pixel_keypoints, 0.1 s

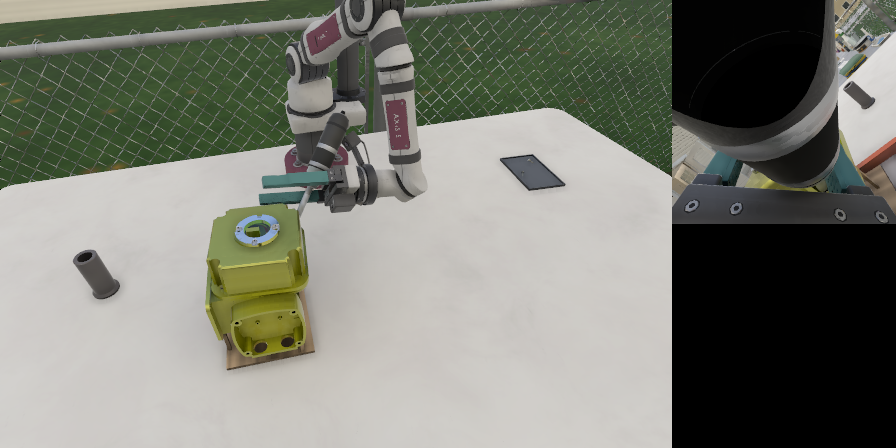R -106 -51 588, -95 9 -30, -26 32 91, 57. Camera 561, -4 -76 -65

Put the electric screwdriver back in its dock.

R502447500433438501428462495
